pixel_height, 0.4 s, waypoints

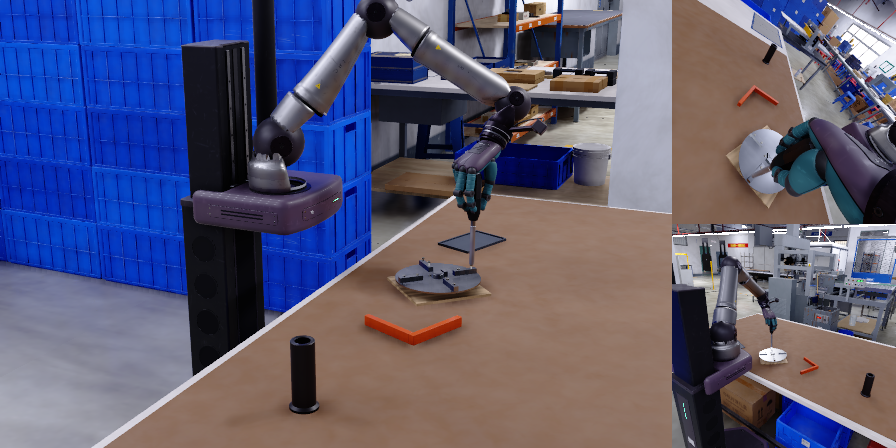R 289 506 1811, -3 100 -7, -79 -6 -61, 19, tips 16 31 123, 23 63 124, 7 67 124, -10 43 56, -22 42 50. Base. Camera 682, 0 29 96, 100 1 0

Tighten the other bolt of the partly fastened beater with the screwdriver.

R475201183500500500485t502527489i499491498m499483493r500499500l500500500
